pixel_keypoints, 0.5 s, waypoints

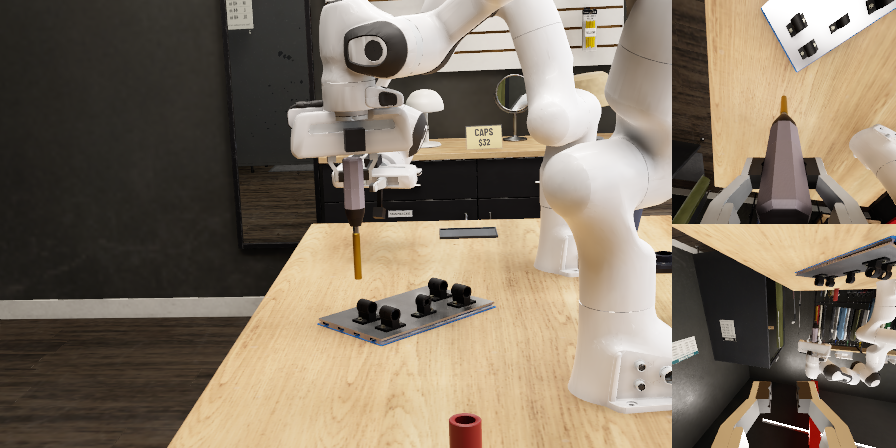R 70 -85 2282, -34 39 -85, 93 3 -36, 22. L 28 -84 1659, 5 97 23, 99 -8 11, 33. Camera 600, -5 -97 -22

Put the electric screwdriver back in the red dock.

R545417500521443500538444500 L480329382498447384470449384
